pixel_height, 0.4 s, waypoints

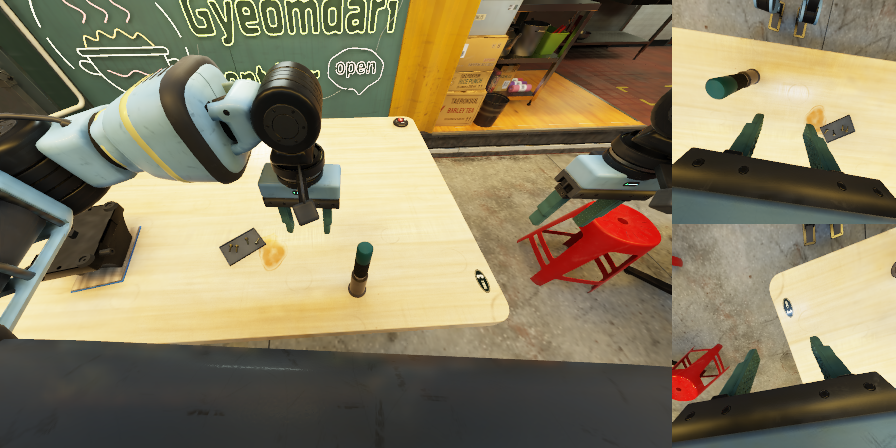R 412 321 257, 0 100 0, -100 0 4, 71. L -49 325 243, 0 100 0, -100 0 4, 56. Base. Camera 573, 0 80 60, 100 0 0

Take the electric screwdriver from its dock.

R559217251500500500500 L354226265500500500500 B500500500
